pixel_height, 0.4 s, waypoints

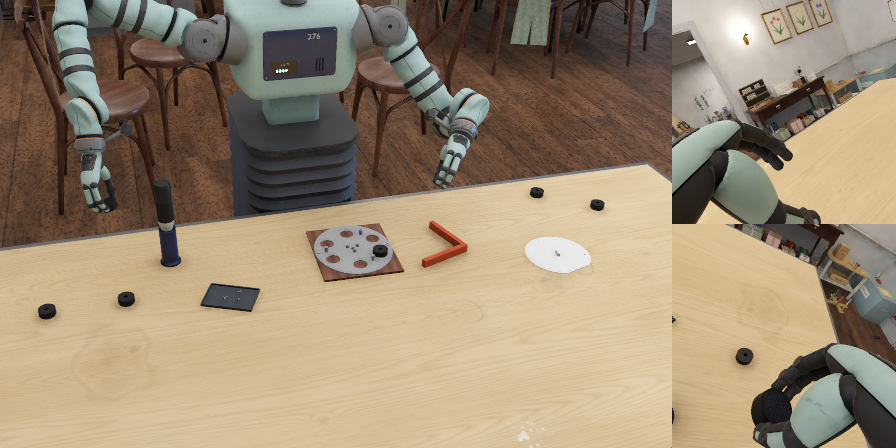R -490 880 1474, 27 96 10, -21 16 -97, 30, tips 13 17 104, 20 60 105, 6 60 105. L 241 821 1490, -40 85 -36, -5 37 93, 50, tips 13 -8 105, 20 -70 105, 6 -71 105. Base. Camera 1050, 1 53 85, 100 -2 0

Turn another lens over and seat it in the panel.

R142163274511497466486t501508498i499495499m500495499 L425166275465523529501t500500500i500500500m500501500 B500500500
